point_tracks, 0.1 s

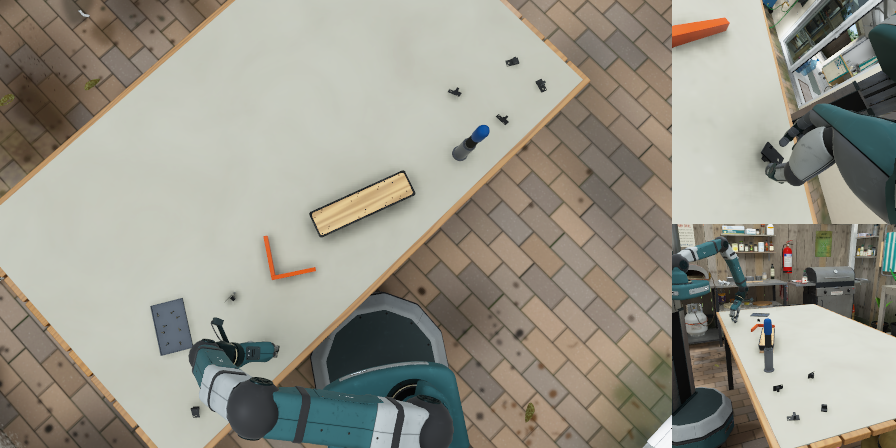R -203 358 1323, 0 26 97, 100 2 0, 20, tips 15 22 124, 15 70 125, 6 44 74. Base. Camera 1386, 1 -11 -99
0: (257.1, 348.8, 1.207)
1: (256.9, 348.6, 1.323)
2: (270.8, 348.8, 1.323)
3: (0.015, 0.022, 0.124)
4: (0.015, 0.070, 0.125)
5: (0.006, 0.044, 0.074)
base: (0.000, 0.000, 0.000)

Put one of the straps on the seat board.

0: (257.8, 346.7, 1.215)
1: (257.6, 346.6, 1.331)
2: (271.3, 346.9, 1.331)
3: (0.015, 0.023, 0.124)
4: (0.015, 0.071, 0.125)
